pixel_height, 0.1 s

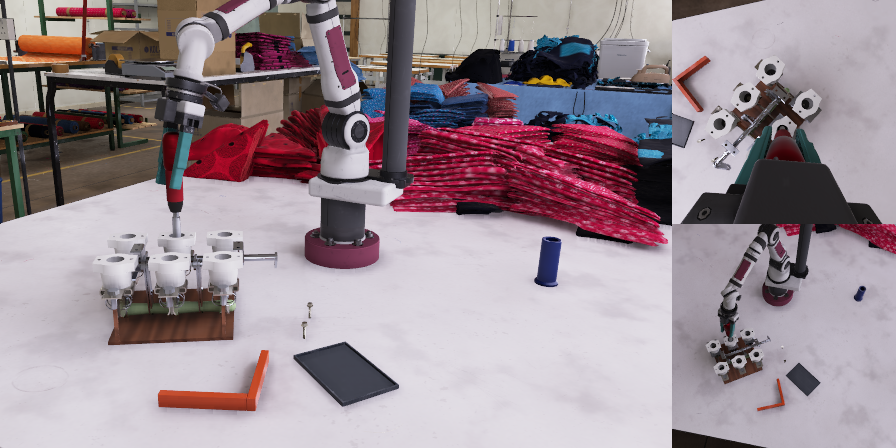R -284 259 1053, -19 96 -19, -72 0 70, 35. Camera 495, 1 30 95, 100 -3 0

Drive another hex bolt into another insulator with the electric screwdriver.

R168172249499500500490
